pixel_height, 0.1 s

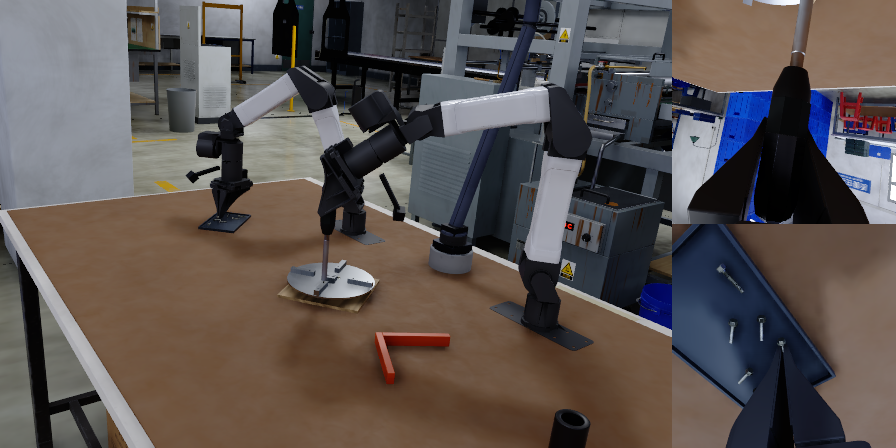R -284 516 1600, -1 100 0, -83 0 56, 1. L 1 344 1133, -79 60 10, -13 0 -99, 29. Camera 531, 2 31 95, 100 -6 0

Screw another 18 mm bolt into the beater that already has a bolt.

R220210025499499499499 L324209187500500500489
